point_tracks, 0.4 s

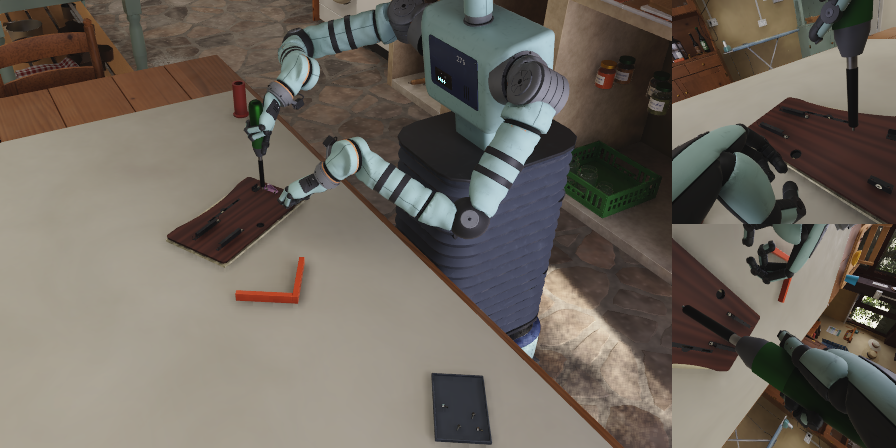R -221 -206 1611, -87 39 31, 9 73 -68, 0, tips 57 79 66, 17 29 70, 4 21 56. L -100 -49 1638, -25 45 86, 86 -31 41, 5, tips 14 -27 90, 15 -52 91, 5 -36 62. Base. Camera 1003, 0 -80 -59
0: (283.4, 111.0, 1.574)
1: (239.4, 130.9, 1.618)
2: (239.3, 136.4, 1.604)
3: (0.057, 0.079, 0.066)
4: (0.017, 0.029, 0.070)
5: (0.004, 0.021, 0.056)
10: (303.1, 175.9, 1.536)
11: (297.1, 200.4, 1.644)
12: (287.8, 203.5, 1.633)
13: (0.014, -0.027, 0.090)
14: (0.015, -0.052, 0.091)
15: (0.005, -0.036, 0.062)
base: (0.000, 0.000, 0.000)

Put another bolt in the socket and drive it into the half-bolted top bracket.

0: (283.7, 110.8, 1.573)
1: (239.7, 130.7, 1.616)
2: (239.7, 136.3, 1.603)
3: (0.054, 0.080, 0.068)
4: (0.017, 0.027, 0.064)
5: (0.005, 0.025, 0.050)
10: (303.5, 176.2, 1.535)
11: (297.4, 200.6, 1.643)
12: (288.1, 203.7, 1.633)
base: (0.000, -0.063, 0.000)
